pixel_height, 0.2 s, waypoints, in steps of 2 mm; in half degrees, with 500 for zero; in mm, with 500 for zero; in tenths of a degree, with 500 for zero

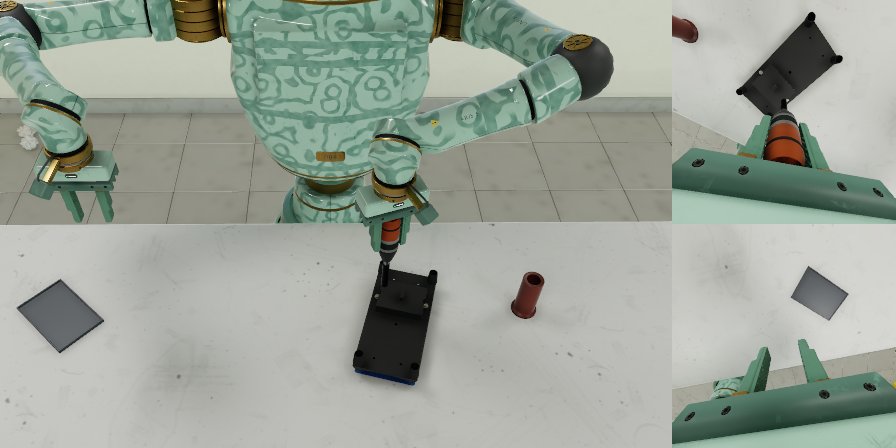R -401 768 755, 0 100 0, -100 0 -2, 40. L 97 815 742, 1 100 0, -94 1 -34, 37. Base. Camera 1772, 1 72 69, 100 -1 0

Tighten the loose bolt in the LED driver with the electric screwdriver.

R093213502 L406243479500500500463 B500500500
